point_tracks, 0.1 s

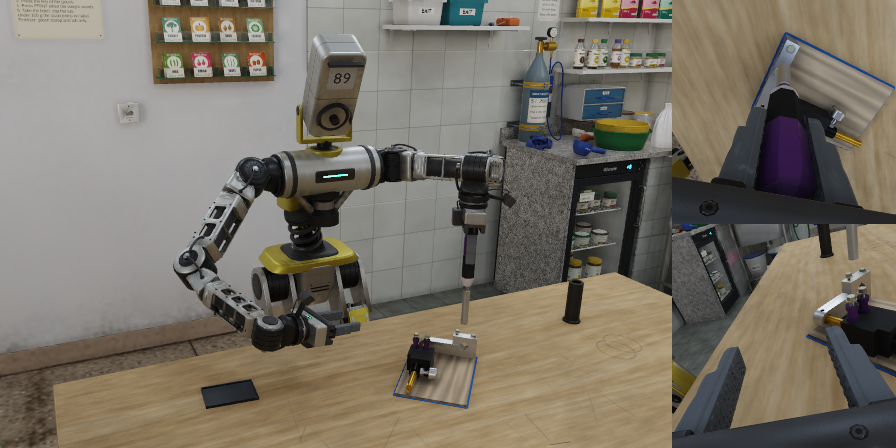R 23 224 1485, 81 -4 59, 58 26 -77, 60. L 309 75 1492, -1 95 30, -9 30 -95, 27. Base. Camera 779, 1 -95 -30
0: (301.4, 327.0, 1.415)
1: (334.9, 313.6, 1.516)
2: (355.3, 326.7, 1.454)
10: (472.1, 205.4, 1.457)
11: (469.4, 258.7, 1.470)
12: (467.1, 251.7, 1.515)
base: (0.000, 0.000, 0.000)

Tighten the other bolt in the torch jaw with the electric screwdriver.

0: (301.4, 327.1, 1.415)
1: (334.9, 313.7, 1.517)
2: (355.4, 326.8, 1.455)
10: (466.7, 207.3, 1.462)
11: (463.5, 258.4, 1.488)
12: (462.6, 255.4, 1.507)
